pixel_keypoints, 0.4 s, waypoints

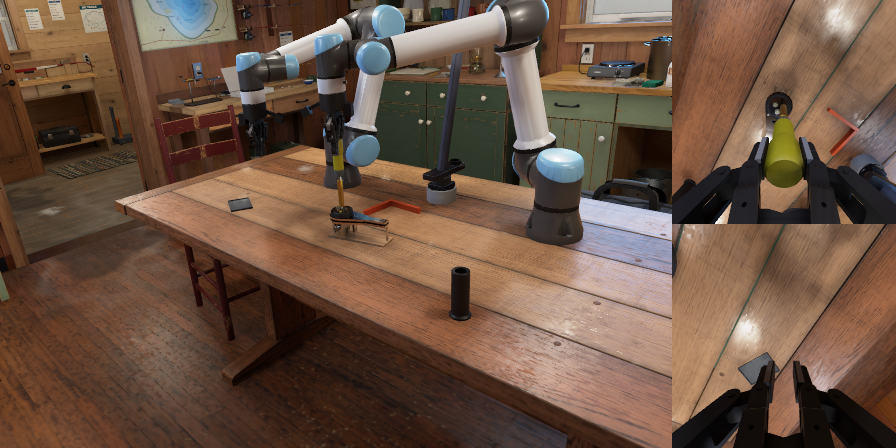R -247 -245 1716, 8 92 38, -24 39 -89, 21. L 2 -223 1496, 8 92 38, 26 -39 88, 34. Camera 641, -8 -92 -38

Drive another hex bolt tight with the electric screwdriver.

R419332500 L496320501501381497498386505
